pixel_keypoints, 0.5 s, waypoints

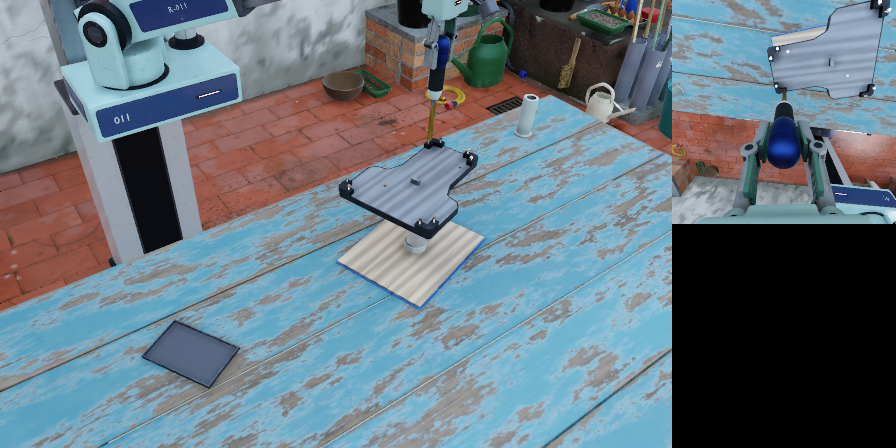R 194 -318 1120, -1 74 67, -72 46 -52, 34. Base. Camera 878, 0 -76 -65

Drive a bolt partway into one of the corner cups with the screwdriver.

R609157502604248495597253510
